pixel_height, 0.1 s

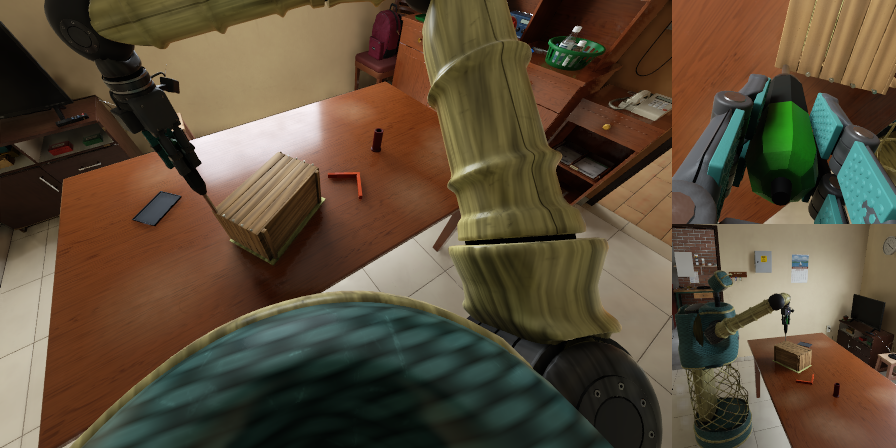R -342 332 417, -1 100 1, 85 1 -53, 31. Base. Head -17 54. Camera 676, 0 81 59, 100 0 0

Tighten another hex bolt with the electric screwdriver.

R177155354500500500490 B500500500
